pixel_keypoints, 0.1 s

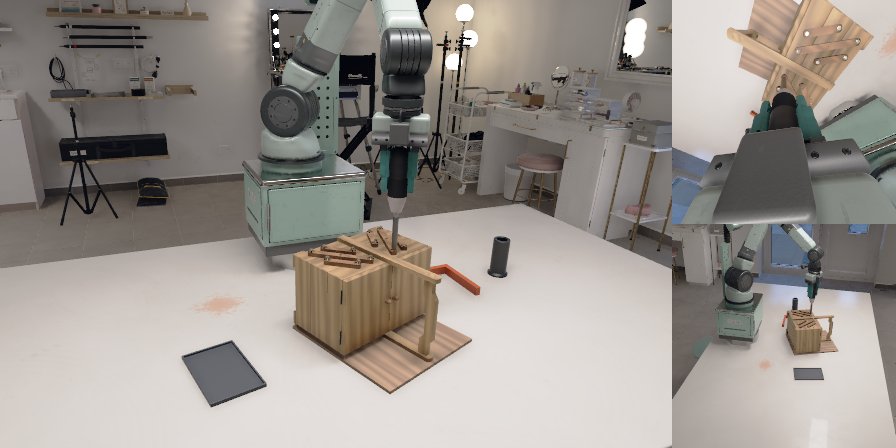R 111 -72 905, -1 94 35, -98 -8 17, 35. Camera 549, 2 -94 -35

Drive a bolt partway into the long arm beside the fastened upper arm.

R564340504566441507554440500
